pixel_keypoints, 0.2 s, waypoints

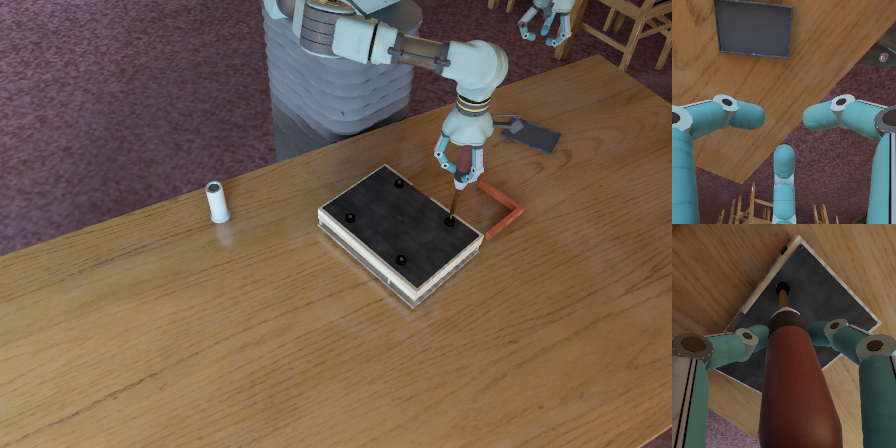R 254 -115 1093, 2 67 74, -60 60 -52, 23, tips 0 -20 144, 22 15 146, -11 5 142. L 523 -470 1356, -1 64 77, -100 3 -4, 34, tips 0 25 132, 22 -12 133, -22 -12 133. Base. Camera 1002, 1 -64 -77

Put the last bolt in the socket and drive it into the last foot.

R631345500625410497619421504t498521488i471478479m521490485 L718156500693224500712224500t500500500i500500500m500499500 B500500500
